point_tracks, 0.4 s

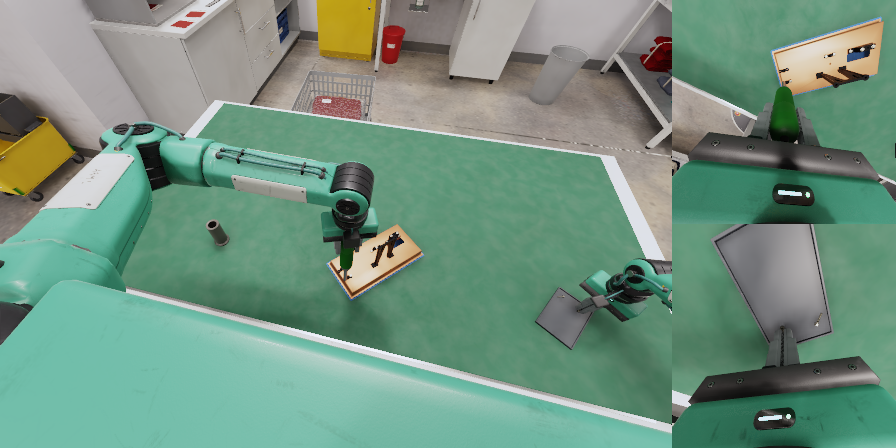R 680 230 762, 0 57 82, -52 -70 49, 2. L 26 55 649, 0 55 83, 99 -9 7, 33. Base. Camera 773, 0 -57 -82
0: (618.9, 290.5, 0.664)
1: (586.1, 310.1, 0.757)
2: (578.6, 303.4, 0.767)
10: (348.5, 217.4, 0.549)
11: (357.4, 245.5, 0.650)
12: (334.9, 247.8, 0.647)
base: (0.000, 0.000, 0.000)

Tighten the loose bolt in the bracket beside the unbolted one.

0: (618.8, 290.4, 0.664)
1: (585.8, 309.7, 0.757)
2: (578.8, 303.6, 0.767)
10: (348.5, 216.8, 0.546)
11: (355.3, 245.2, 0.648)
12: (336.9, 247.0, 0.645)
